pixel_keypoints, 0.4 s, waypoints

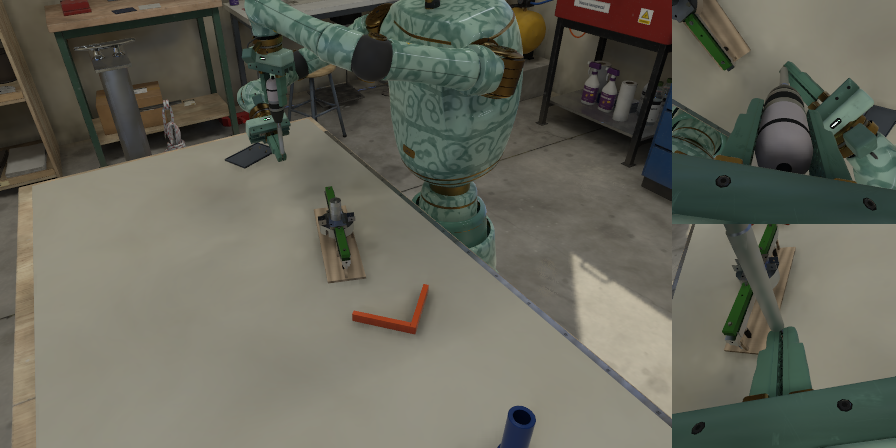R -145 -180 1369, 41 84 -37, -90 29 -33, 2. L -147 -306 1268, 6 81 58, -79 -32 52, 36. Base. Camera 779, -5 -82 -57

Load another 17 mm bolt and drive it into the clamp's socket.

R429343500447394499443396501 L432239499436311492443313507 B500500500
